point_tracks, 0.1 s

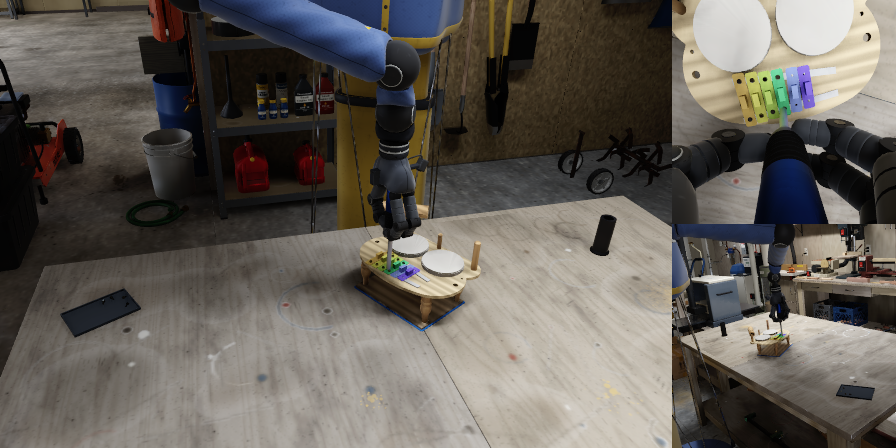R 117 17 1176, 1 88 47, 44 42 -79, 11, tips 0 -19 157, 15 15 159, -15 14 160. Base. Camera 793, 0 -87 -50
0: (391.5, 179.9, 1.120)
1: (385.5, 228.0, 1.188)
2: (392.9, 234.2, 1.164)
3: (0.000, -0.019, 0.157)
4: (0.015, 0.015, 0.159)
5: (-0.015, 0.014, 0.160)
base: (0.000, 0.000, 0.000)

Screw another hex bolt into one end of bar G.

0: (391.5, 178.6, 1.118)
1: (386.7, 227.8, 1.183)
2: (391.6, 231.9, 1.167)
3: (0.000, -0.003, 0.147)
4: (0.015, 0.000, 0.150)
5: (-0.015, 0.007, 0.158)
